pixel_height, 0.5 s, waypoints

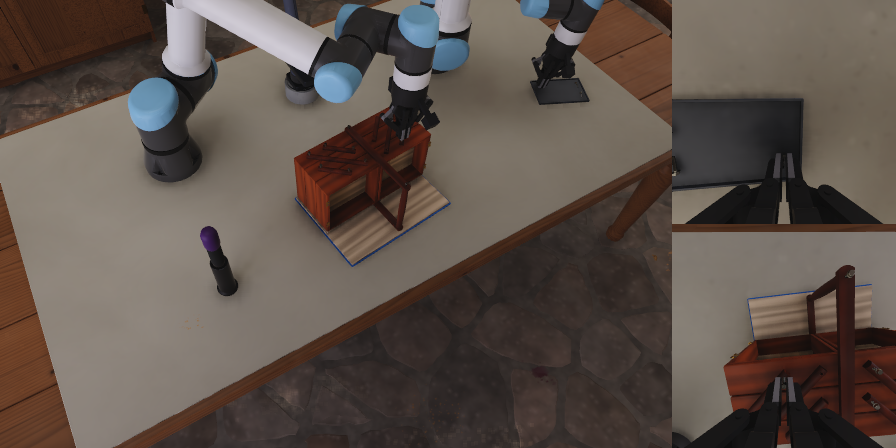R 155 907 856, 0 100 0, -87 0 -49, 5. L 608 1085 1221, -11 99 -1, -99 -11 -8, 3. Camera 1119, 0 83 55, 100 0 0

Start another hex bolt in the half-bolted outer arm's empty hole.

R403128212500500500495 L546079032500500500508
